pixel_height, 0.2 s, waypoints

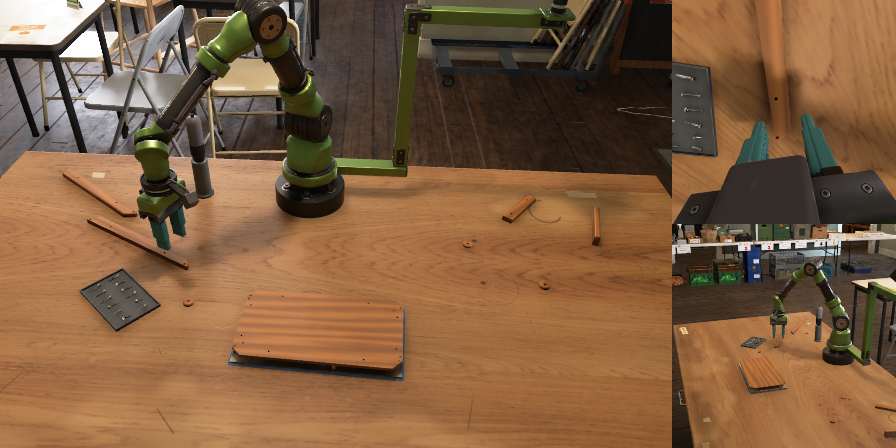R -338 769 939, 1 100 0, 44 0 90, 40. Camera 830, 1 61 79, 100 -1 0

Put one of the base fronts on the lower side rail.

R164238049500509501500
